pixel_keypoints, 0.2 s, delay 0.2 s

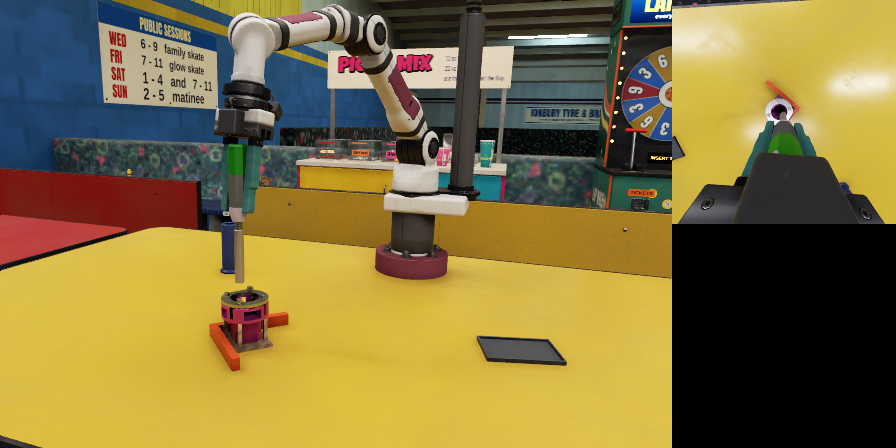R -146 -30 743, -9 99 7, -88 -11 45, 28. Camera 340, 2 -98 -20

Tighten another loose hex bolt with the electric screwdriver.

R416344500416466510404464493
